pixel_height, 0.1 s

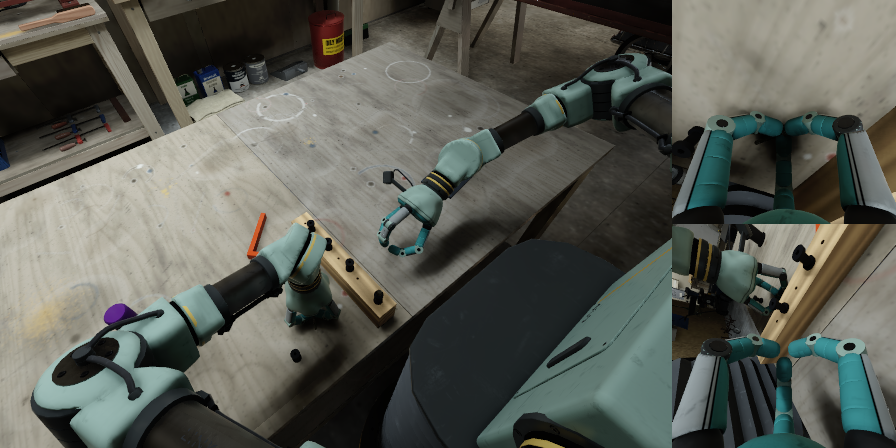R 75 569 384, -67 53 -53, 42 85 32, 12, tips 0 -14 132, 12 7 133, -12 7 133. L -79 663 283, 0 100 1, -16 -1 99, 5, tips 0 10 131, 9 -5 131, -9 -6 131. Base. Camera 661, -4 78 62, 100 5 0

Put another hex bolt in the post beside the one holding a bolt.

R383246092500500500500t500500500i500500500m500500500 L312311003500500500495t500494497i493506495m508506495 B500500500
